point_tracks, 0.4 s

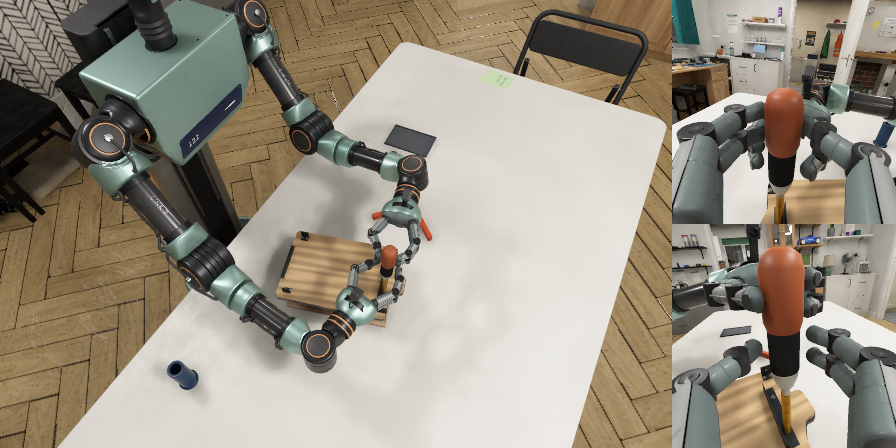R 111 100 986, 61 -66 43, 79 50 -36, 40, tips 0 -29 145, 12 28 146, -12 28 147. L 115 67 953, -31 81 -51, -95 -25 19, 27, tips 0 22 145, 12 -22 146, -12 -22 146. Base. Camera 1088, -5 -56 -83
0: (352.6, 308.3, 0.934)
1: (373.6, 261.1, 0.997)
2: (395.9, 275.3, 0.975)
3: (0.000, -0.029, 0.145)
4: (0.012, 0.028, 0.146)
5: (-0.012, 0.028, 0.147)
10: (401.4, 210.3, 1.014)
11: (377.7, 251.5, 0.958)
12: (399.1, 257.2, 0.949)
13: (0.000, 0.022, 0.145)
14: (0.012, -0.022, 0.146)
15: (-0.012, -0.022, 0.146)
base: (0.000, 0.000, 0.000)

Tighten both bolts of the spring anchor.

0: (352.3, 307.7, 0.932)
1: (372.8, 260.0, 0.996)
2: (396.5, 275.2, 0.973)
3: (0.000, -0.031, 0.145)
4: (0.012, 0.030, 0.146)
5: (-0.012, 0.030, 0.147)
10: (401.1, 209.4, 1.010)
11: (380.9, 251.5, 0.952)
12: (395.7, 255.4, 0.946)
13: (0.000, -0.011, 0.128)
14: (0.012, 0.005, 0.134)
15: (-0.012, 0.003, 0.135)
